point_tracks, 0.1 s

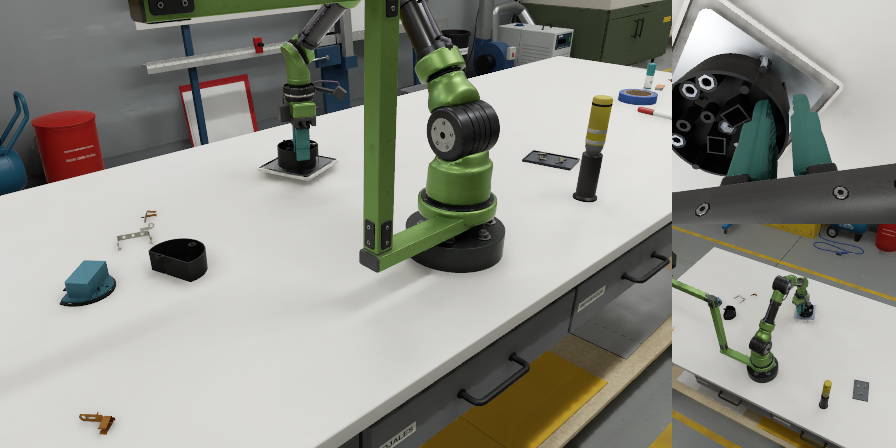R -77 -159 1335, 1 90 44, 27 42 -87, 17. Camera 1269, -2 -90 -44
0: (298.5, 98.7, 1.281)
1: (299.0, 149.2, 1.351)
2: (302.6, 154.5, 1.319)

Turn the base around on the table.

0: (298.6, 99.6, 1.282)
1: (299.0, 150.0, 1.351)
2: (302.6, 155.3, 1.320)
